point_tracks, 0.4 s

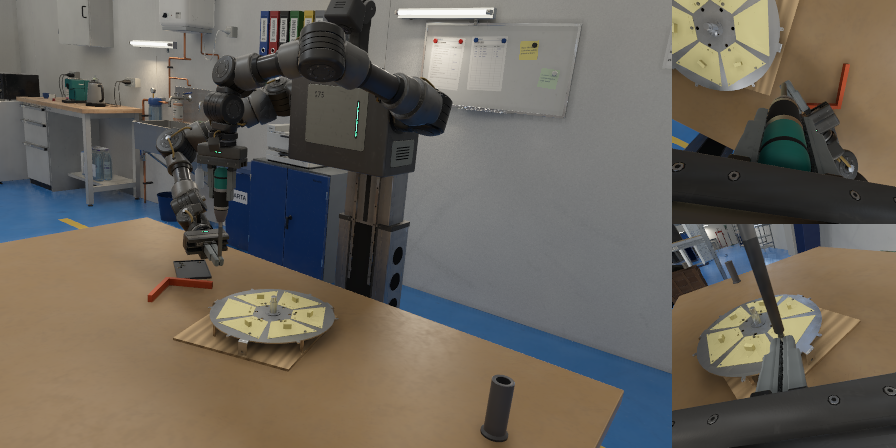R -301 93 1383, 49 49 -72, -85 8 -52, 2. L -281 -73 1326, -8 96 27, -96 -15 23, 36. Base. Camera 1353, 7 -96 -26
0: (202.2, 235.8, 1.470)
1: (221.0, 259.0, 1.388)
2: (212.9, 260.0, 1.377)
10: (221.8, 144.2, 1.294)
11: (210.1, 191.7, 1.333)
12: (230.8, 194.8, 1.320)
base: (0.000, 0.000, 0.000)

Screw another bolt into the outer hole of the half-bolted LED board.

0: (202.1, 234.4, 1.468)
1: (220.7, 257.6, 1.387)
2: (213.1, 258.5, 1.376)
10: (221.5, 143.5, 1.294)
11: (216.9, 191.8, 1.330)
12: (223.5, 193.2, 1.322)
